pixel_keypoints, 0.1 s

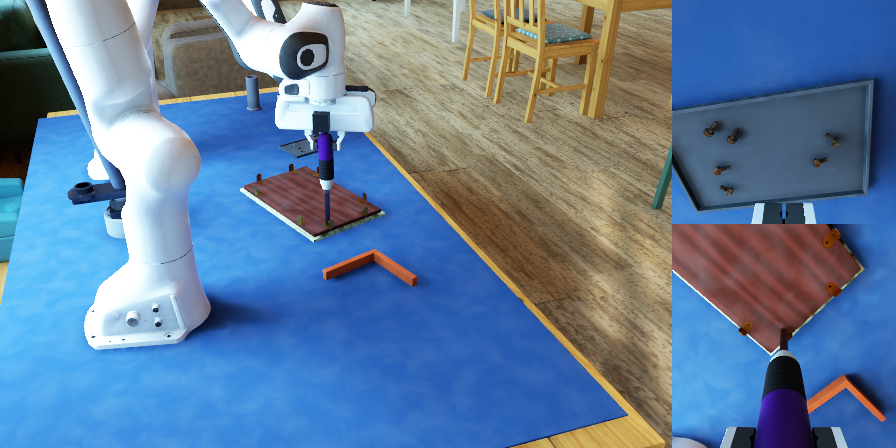R -22 -167 1427, 2 88 48, 99 6 -14, 32. L -61 -265 1930, 3 90 44, 89 -22 39, 2. Camera 758, -2 -87 -49

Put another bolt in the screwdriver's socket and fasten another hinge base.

R487299501484382500494383503 L477286492481351483477352484
